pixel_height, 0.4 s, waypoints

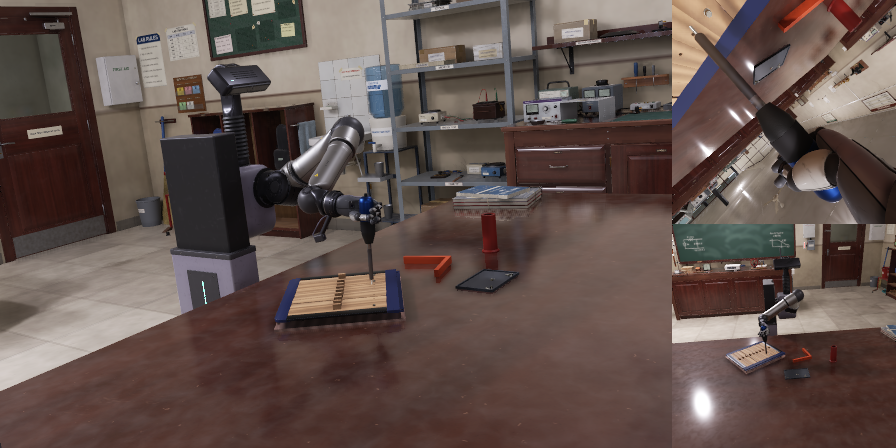R 47 333 1604, 28 13 -95, 96 4 28, 0, tips 11 48 98, 17 39 99, 4 31 99, -9 39 96. Base. Camera 526, -2 20 98, 99 11 0

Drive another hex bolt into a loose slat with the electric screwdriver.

R372218196500500500500t511515491i500491496m500496498r500499501 B500500500
